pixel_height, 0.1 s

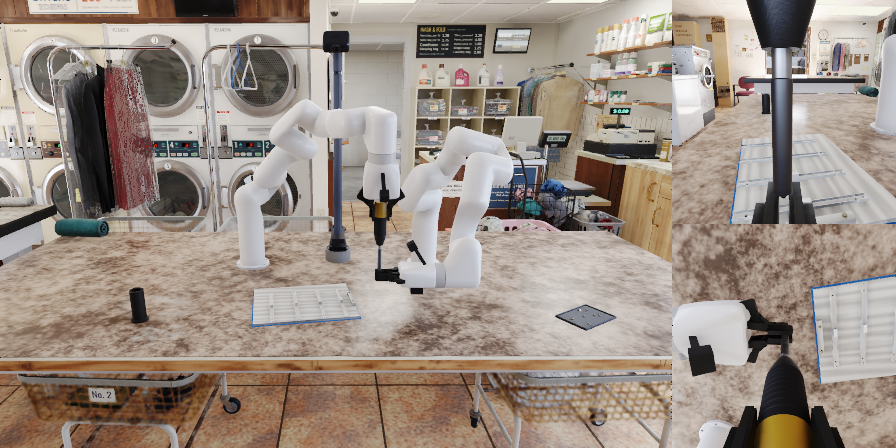R 127 318 1263, 1 99 14, -100 1 0, 36. L 141 514 1267, -100 0 3, 3 0 100, 6. Camera 627, 0 27 96, 100 0 0

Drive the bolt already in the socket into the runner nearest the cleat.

R379210310500500500465 L382274113500500500502
